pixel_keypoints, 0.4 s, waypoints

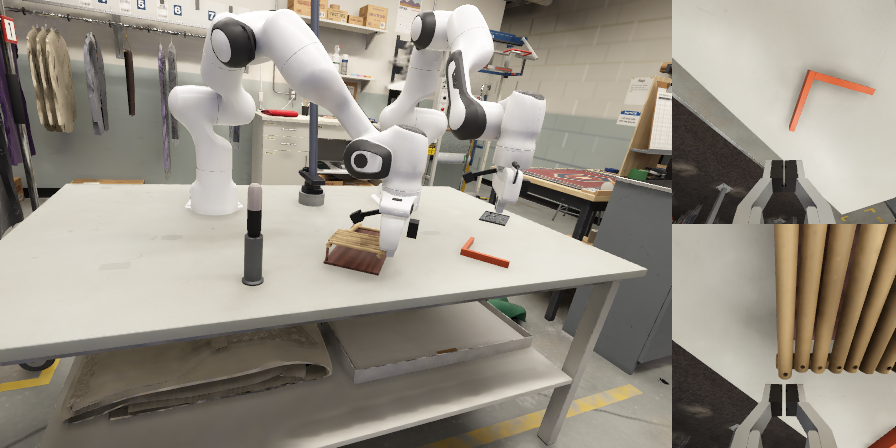R 132 62 868, -10 94 34, 28 -30 91, 3. L 428 -44 953, -10 94 34, 29 -30 91, 1. Camera 406, 10 -94 -33

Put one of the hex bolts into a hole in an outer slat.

R561465501552541497554533505 L673406500661471504662476496
